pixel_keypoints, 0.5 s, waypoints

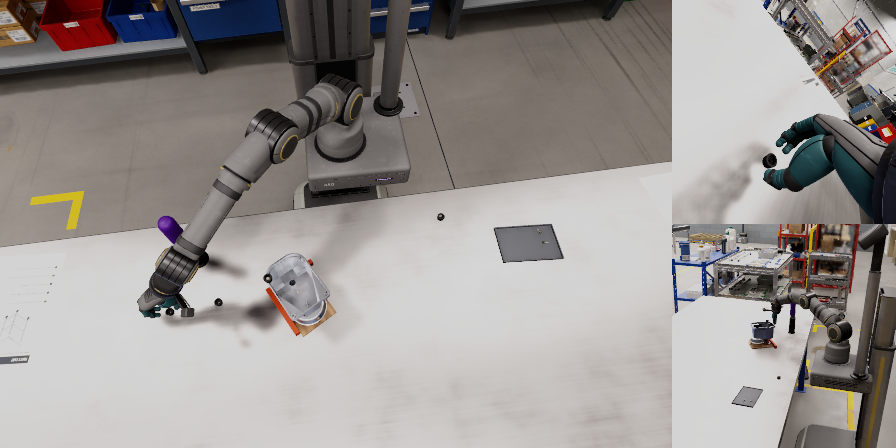R -397 200 865, 4 45 89, -97 22 -7, 32, tips 12 17 104, 20 62 105, 5 61 105. Base. Camera 870, -4 -46 -89

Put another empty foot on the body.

R309609513346626512322634511t500500500i500500500m500500500 B500500500
